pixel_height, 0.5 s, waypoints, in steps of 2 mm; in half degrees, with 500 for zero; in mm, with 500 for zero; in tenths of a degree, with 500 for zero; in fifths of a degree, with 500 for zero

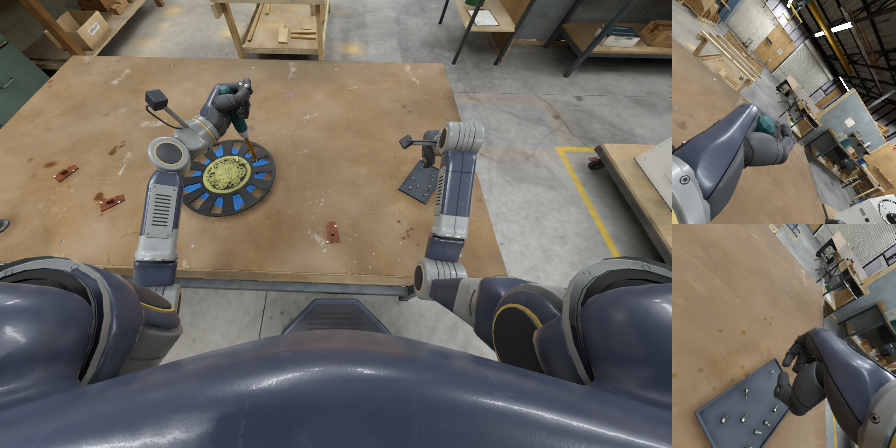R 275 537 484, 10 99 5, 11 -6 99, 1, tips 17 35 106, 18 59 108, 7 43 74, -10 40 66, -21 39 59. L -177 330 495, 94 3 35, 35 6 -94, 0, tips 34 -66 101, 20 -41 66, 6 -39 66, -10 -33 62, -22 -32 59. Base. Head 0 64. Camera 1351, 0 90 44, 100 0 0

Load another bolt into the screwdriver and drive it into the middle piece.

R425165391495509512501t500500500i500500500m500500500r500500500l500500500 L227098495500482501500t499498498i501494490m501495489r500491494l500492491 B500500500 E499500
